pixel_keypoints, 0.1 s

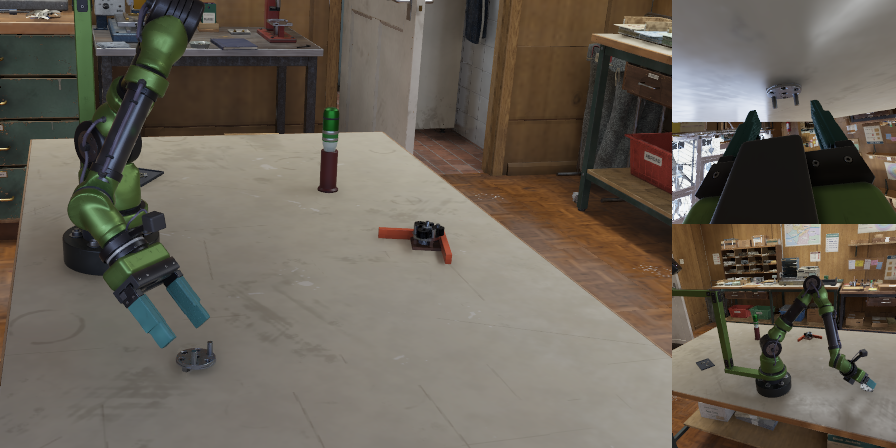R -218 145 1271, 61 79 -9, 44 -24 87, 73. Camera 633, 5 -94 -34

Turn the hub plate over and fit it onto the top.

R297559502324677502367640502
